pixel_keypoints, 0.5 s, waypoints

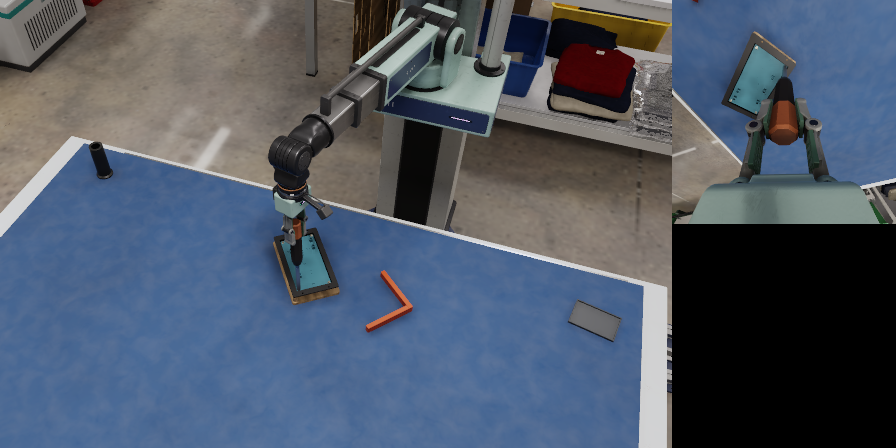R -94 22 1542, 1 73 69, -59 56 -58, 27. Base. Camera 1390, 1 -66 -75

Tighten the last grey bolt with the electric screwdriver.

R453420555459487528453492537 B500500500
